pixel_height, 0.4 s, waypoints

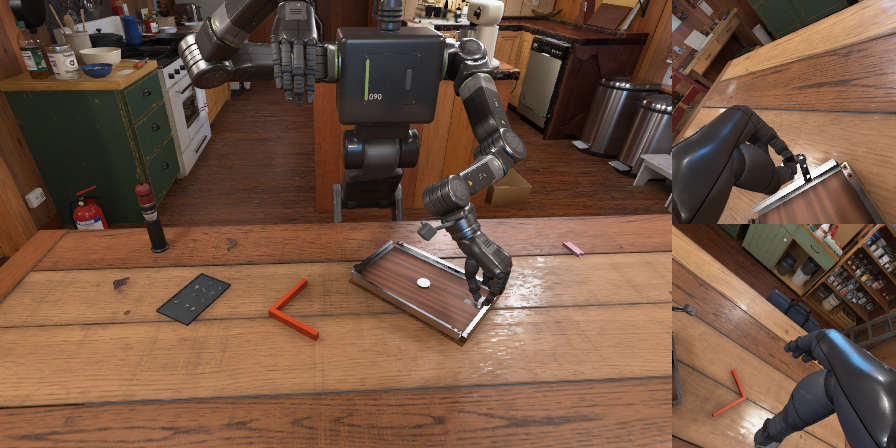R -53 177 731, 0 100 0, 6 0 -100, 96, tips 15 -12 123, 21 106 124, 4 106 125, -13 107 122, -28 104 102. L 301 558 587, 8 99 -7, -73 11 68, 0, tips 15 -36 124, 16 -54 126, 6 -45 65, -10 -43 57, -22 -41 52. Base. Camera 658, 0 54 84, 100 0 0

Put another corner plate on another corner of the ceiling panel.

R305086480500500500500 L472313077499490498500t501493498i501507497m500500500r500500500l501502502 B500500500
